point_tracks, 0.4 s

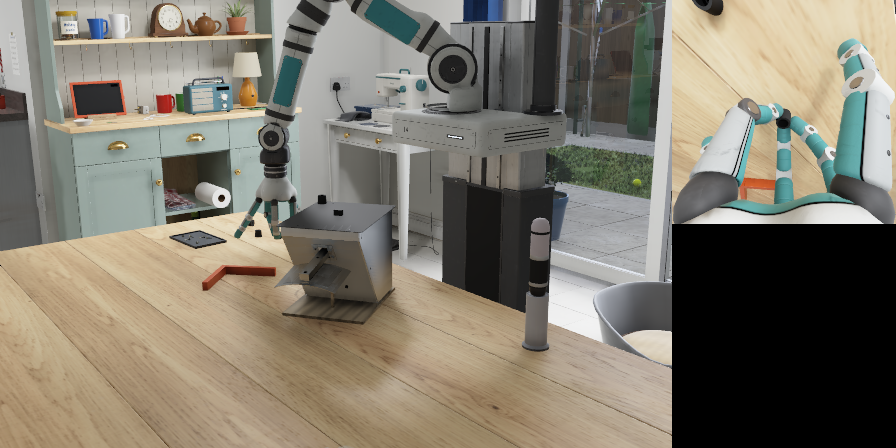R -152 22 2090, 2 97 24, 55 19 -81, 13, tips 0 -16 146, 89 -29 145, 8 12 146, -9 12 147, -100 -32 140. Base. Camera 571, -2 -97 -24
0: (275.0, 186.3, 2.061)
1: (273.7, 230.2, 2.103)
2: (280.0, 232.7, 2.076)
3: (0.000, -0.016, 0.146)
4: (0.089, -0.029, 0.145)
5: (0.008, 0.012, 0.146)
6: (-0.009, 0.012, 0.147)
7: (-0.100, -0.032, 0.140)
base: (0.000, 0.000, 0.000)

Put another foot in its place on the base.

0: (275.0, 184.0, 2.057)
1: (274.9, 228.5, 2.094)
2: (278.7, 230.0, 2.078)
3: (0.000, -0.007, 0.142)
5: (0.004, 0.005, 0.143)
6: (-0.004, 0.005, 0.142)
